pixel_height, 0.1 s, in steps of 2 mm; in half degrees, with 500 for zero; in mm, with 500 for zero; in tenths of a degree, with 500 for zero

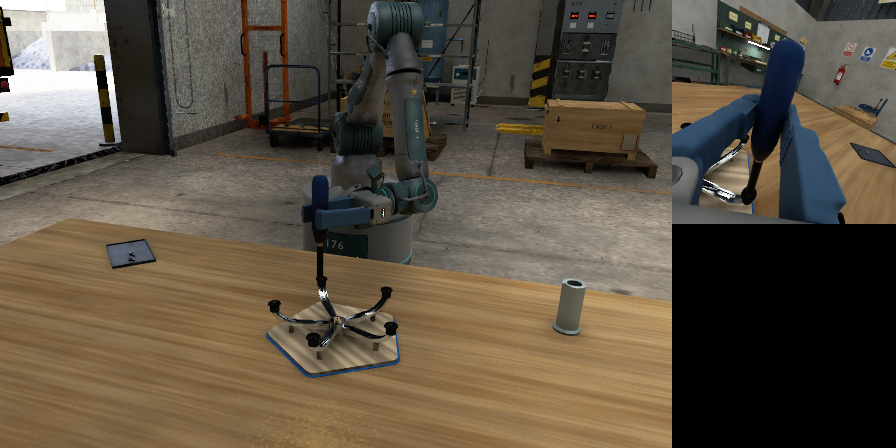R -45 314 933, -85 -1 -53, -53 1 85, 28. Base. Camera 1265, 0 34 94, 100 -1 0

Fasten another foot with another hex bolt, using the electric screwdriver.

R310216473501500499472 B500500500
